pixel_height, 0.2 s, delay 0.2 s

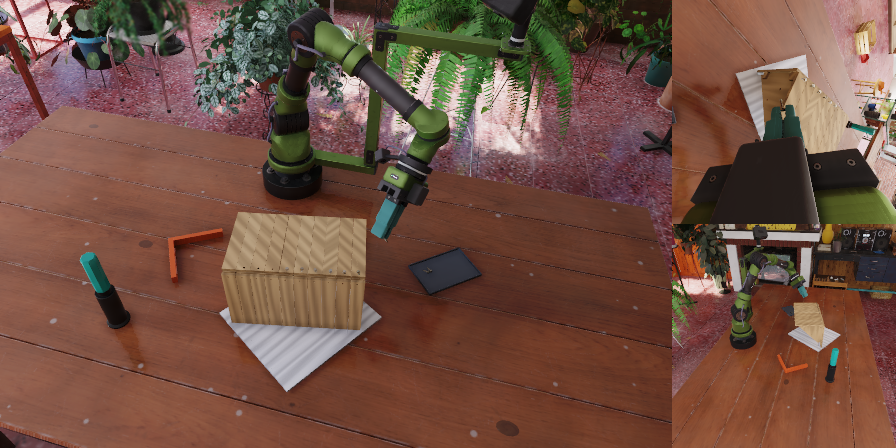R 105 669 673, -41 77 -49, -59 -63 -51, 6. Camera 887, 2 70 72, 100 -2 0

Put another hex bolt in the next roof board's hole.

R344233229516451551494
